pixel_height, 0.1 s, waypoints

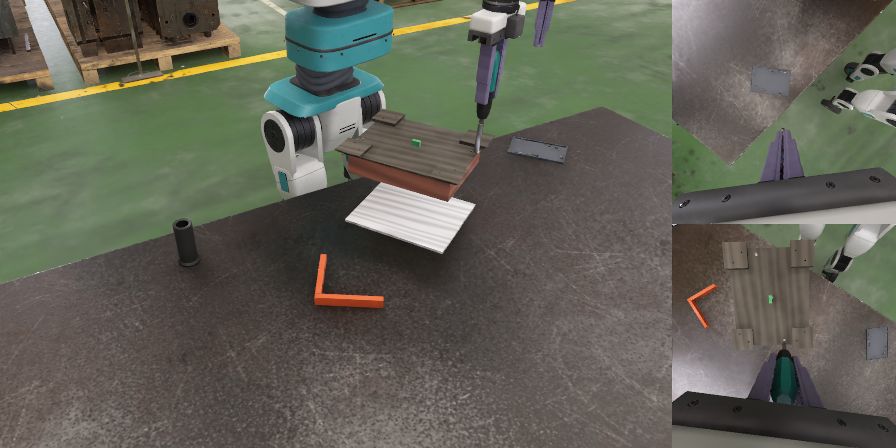R 295 483 1088, 0 100 0, 64 0 76, 27. L 539 540 1556, 0 100 1, -99 0 16, 2. Base. Camera 802, 0 59 81, 100 0 0

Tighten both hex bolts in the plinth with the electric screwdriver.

R486091323500500500490 L538040261500500500498 B500500500
